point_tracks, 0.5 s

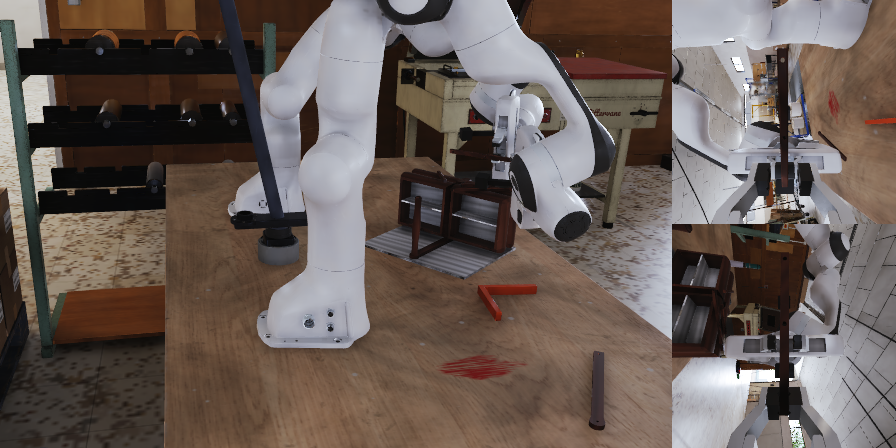R 377 -128 1480, -14 -47 87, -5 -87 -48, 7. L 352 -162 1543, -46 45 -76, 6 87 48, 23. Camera 674, 3 -94 -34
0: (536.3, 186.8, 1.376)
1: (513.7, 168.2, 1.487)
2: (514.7, 156.3, 1.474)
10: (510.8, 129.8, 1.635)
11: (495.2, 158.0, 1.554)
12: (496.3, 139.8, 1.533)

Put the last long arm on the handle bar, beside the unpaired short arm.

0: (536.4, 186.8, 1.376)
1: (513.9, 166.7, 1.485)
2: (514.7, 157.8, 1.475)
10: (509.5, 130.6, 1.630)
11: (493.9, 159.0, 1.549)
12: (495.0, 140.8, 1.528)
